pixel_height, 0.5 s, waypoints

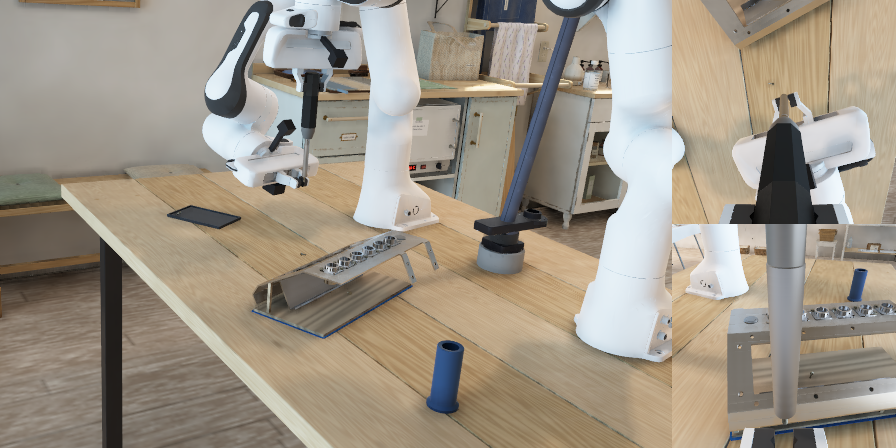R -42 422 1547, 73 21 -65, -67 0 -74, 9. L -30 221 1536, -1 100 1, -87 0 -50, 28. Camera 595, 3 31 95, 100 -8 0

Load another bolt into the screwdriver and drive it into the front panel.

R237181132533493557509 L378108354500500500472
